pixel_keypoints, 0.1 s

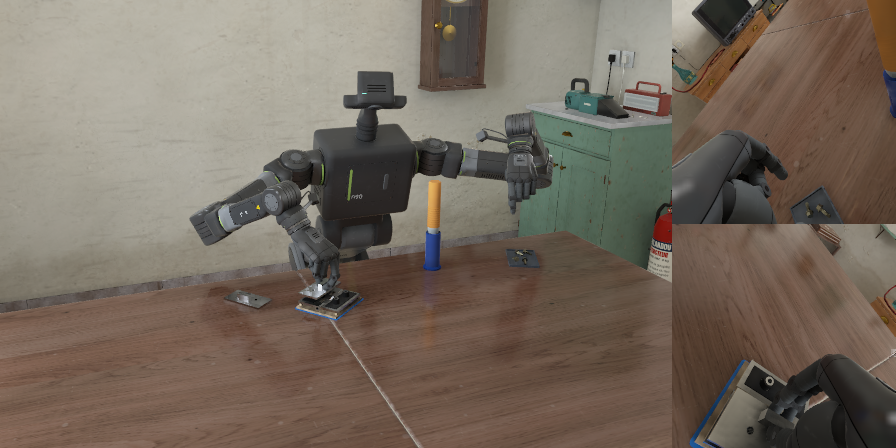R -29 137 1484, 1 94 34, 83 18 -52, 5, tips 16 36 125, 24 56 126, 7 57 125, -10 43 56, -22 42 51. L 470 -50 1683, 2 94 33, 19 -32 93, 30, tips 15 -16 124, 15 -77 126, 6 -44 74, -10 -40 66, -22 -40 60. Base. Camera 671, -2 -94 -33

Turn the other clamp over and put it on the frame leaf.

R486515500484584499490586502t500500500i500500500m500500500r500500500l501499501 L677405500673468498675474502t500500500i500500500m500500500r500500500l500500500 B500500500
